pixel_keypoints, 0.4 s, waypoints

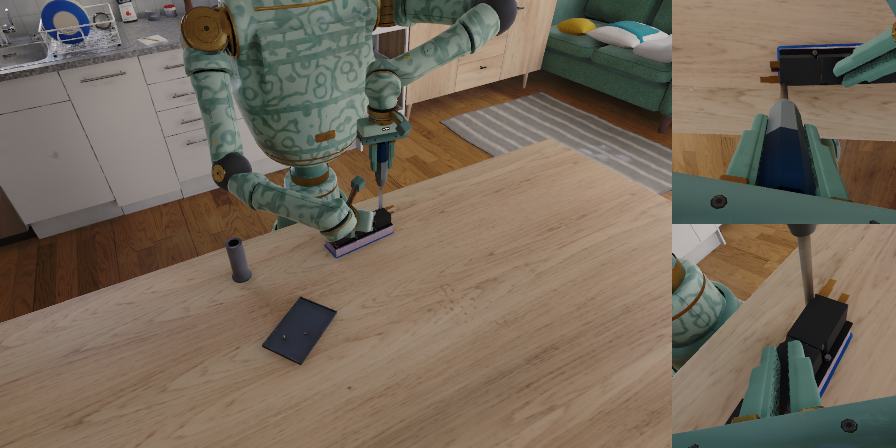R 58 -19 1101, 30 -5 95, 94 17 -29, 9. L 112 -148 1079, 5 78 63, -96 20 -18, 29. Base. Camera 1517, -5 -78 -63

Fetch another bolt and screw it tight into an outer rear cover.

R509490500516486501529489499 L545343500541411503548410498 B500500500
